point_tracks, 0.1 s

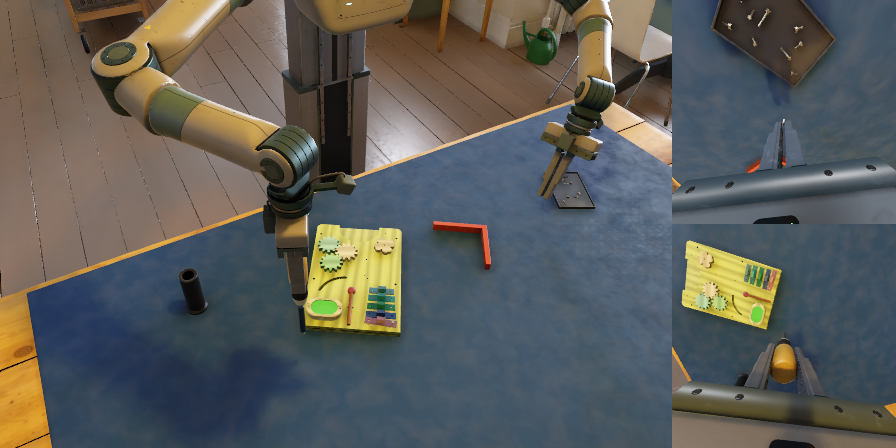R -65 92 954, 1 72 69, 4 69 -72, 35. L 531 -79 1391, -29 87 40, 70 48 -52, 6. Base. Camera 1736, 0 -72 -69
0: (292.8, 226.3, 0.871)
1: (297.6, 264.2, 0.973)
2: (297.4, 288.1, 0.934)
10: (566.3, 148.0, 1.343)
11: (549.1, 194.0, 1.384)
12: (539.9, 189.4, 1.398)
base: (0.000, 0.000, 0.000)

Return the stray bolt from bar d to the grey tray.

0: (292.6, 225.9, 0.870)
1: (297.4, 271.1, 0.960)
2: (297.3, 280.0, 0.946)
10: (584.9, 138.8, 1.373)
11: (565.4, 183.0, 1.420)
12: (558.6, 179.4, 1.431)
